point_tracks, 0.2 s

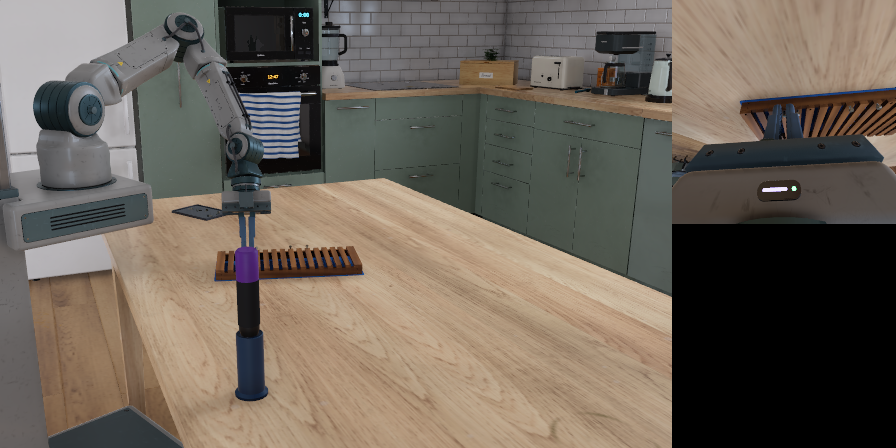R -201 46 1626, 5 98 -18, 99 -3 11, 6. Base. Camera 513, 0 -96 -27
0: (245.2, 192.0, 1.647)
1: (241.0, 243.5, 1.625)
2: (252.5, 243.1, 1.627)
base: (0.000, 0.000, 0.000)

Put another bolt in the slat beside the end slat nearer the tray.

0: (245.6, 192.7, 1.648)
1: (242.7, 244.2, 1.626)
2: (251.6, 243.9, 1.628)
